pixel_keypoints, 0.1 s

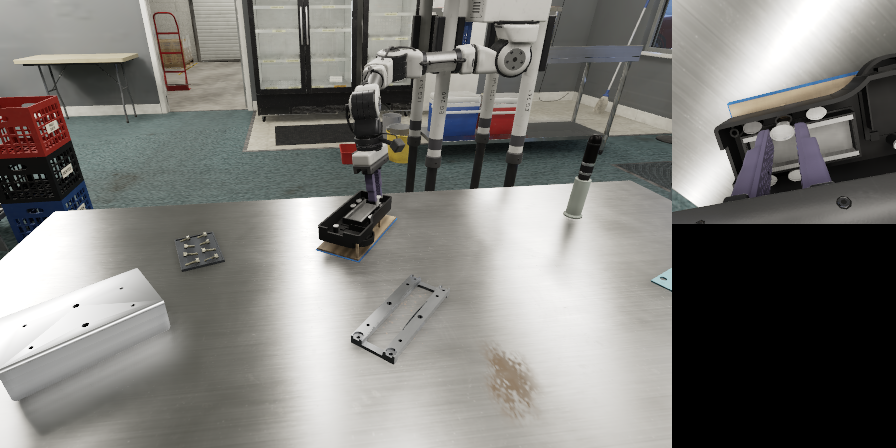R 101 -76 1036, 14 90 40, -48 42 -77, 22. Base. Camera 520, -1 -88 -47

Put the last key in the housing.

R533386501540451498536458504 B500500500
